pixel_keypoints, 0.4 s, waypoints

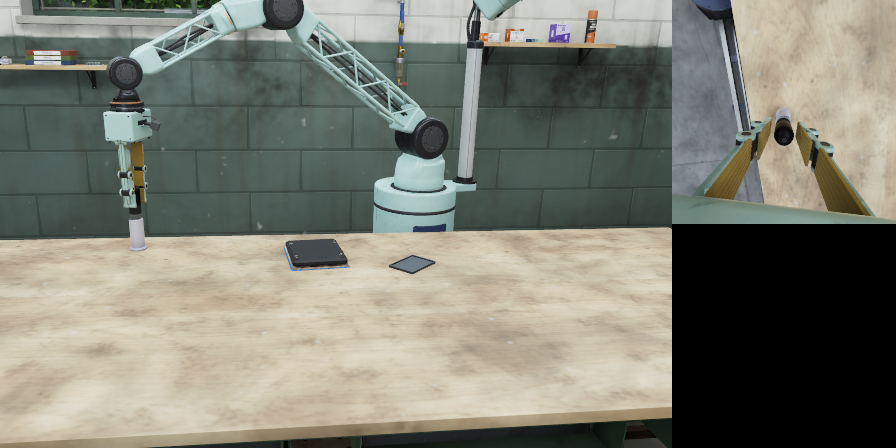R -568 -78 1672, -2 96 29, -14 29 -95, 50. Base. Camera 580, 2 -96 -29

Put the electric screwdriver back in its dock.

R294369491 B500500500
